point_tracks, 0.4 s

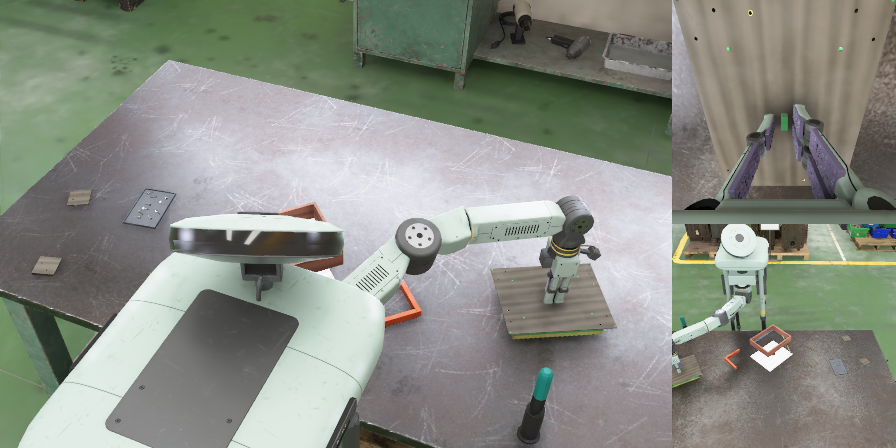R 515 161 1830, 1 73 69, 6 69 -73, 22. Base. Camera 1448, -1 -73 -69
0: (561.2, 255.5, 1.748)
1: (549.1, 284.0, 1.845)
2: (553.9, 297.4, 1.815)
base: (0.000, 0.000, 0.000)

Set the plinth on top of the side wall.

0: (561.1, 255.8, 1.747)
1: (550.3, 286.7, 1.840)
2: (553.4, 295.3, 1.820)
